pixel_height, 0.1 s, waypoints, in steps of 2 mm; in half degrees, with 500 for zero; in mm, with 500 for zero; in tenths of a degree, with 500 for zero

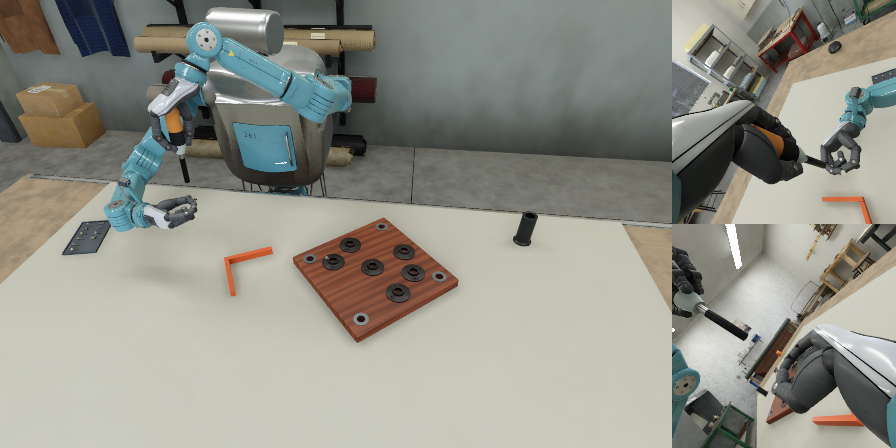R -363 594 832, 90 -16 41, 41 0 -91, 0, tips 18 41 105, 19 54 108, 7 45 64. L -365 422 816, 0 100 -9, 72 6 69, 21, tips 15 -22 125, 24 -59 126, 6 -58 126. Base. Camera 1550, -2 63 78, 100 3 0

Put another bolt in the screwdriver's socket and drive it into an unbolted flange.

R197201478500499501500t500503499i501498498m500500499 L183161540496505504484t501486497i498511496m500504499 B500500500
